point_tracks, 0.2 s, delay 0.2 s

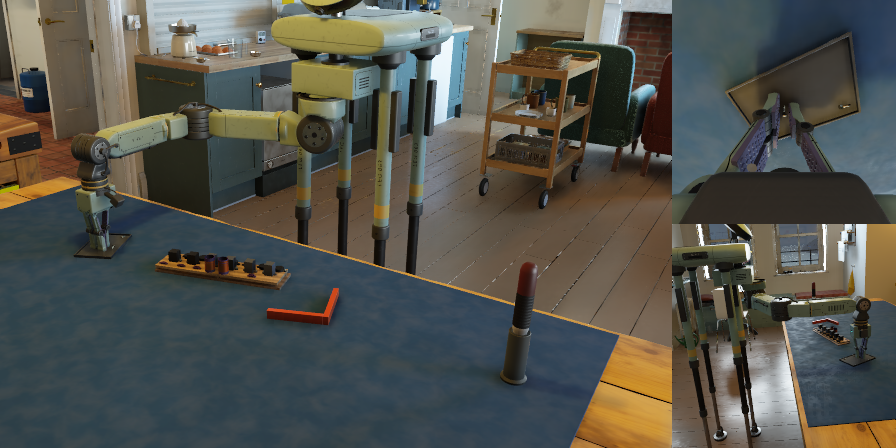R -602 45 1695, -3 93 38, 47 -32 82, 11. Base. Camera 707, 2 -93 -37
0: (95.5, 196.7, 1.650)
1: (95.9, 242.8, 1.682)
2: (105.2, 238.6, 1.708)
base: (0.000, 0.000, 0.000)

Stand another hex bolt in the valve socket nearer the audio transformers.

0: (95.3, 197.6, 1.650)
1: (95.8, 243.7, 1.682)
2: (105.0, 239.5, 1.708)
